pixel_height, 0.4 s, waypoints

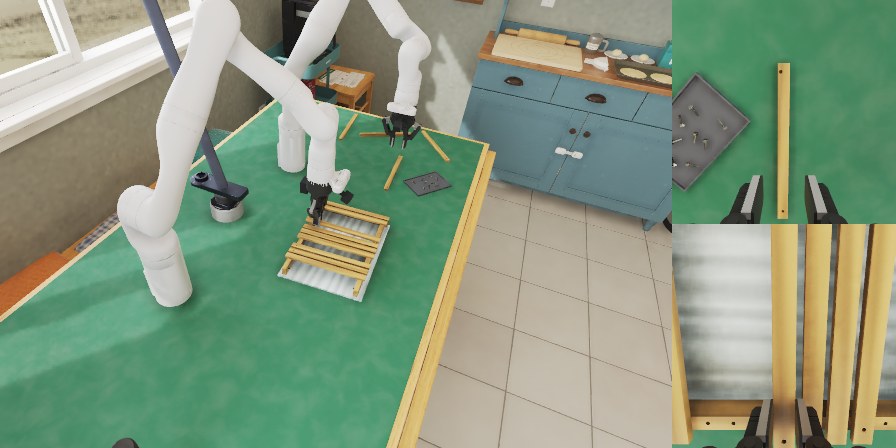R -10 811 918, -2 100 1, -33 0 -94, 15. L 256 743 1247, 0 100 0, -94 -1 34, 30. Camera 889, 4 67 74, 100 -5 0

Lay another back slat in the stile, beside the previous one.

R317217072500500500497 L395158065500500500501
